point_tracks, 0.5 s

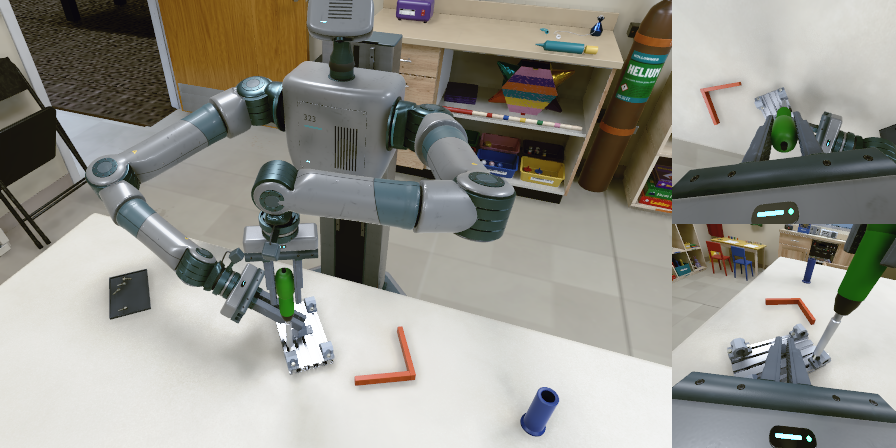R -85 222 1045, 86 49 13, -23 60 -76, 10. L -99 142 905, -1 78 63, -100 5 -8, 36. Base. Camera 889, 1 -78 -63
0: (251.1, 295.5, 1.029)
1: (299.5, 315.5, 1.057)
2: (295.7, 325.4, 1.034)
10: (281.1, 250.0, 0.830)
11: (270.6, 296.0, 0.903)
12: (299.2, 294.3, 0.907)
base: (0.000, 0.000, 0.000)

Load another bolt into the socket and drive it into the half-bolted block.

0: (251.2, 296.4, 1.031)
1: (299.4, 316.3, 1.059)
2: (295.6, 326.4, 1.037)
10: (279.8, 251.5, 0.829)
11: (271.8, 297.3, 0.903)
12: (295.5, 295.9, 0.906)
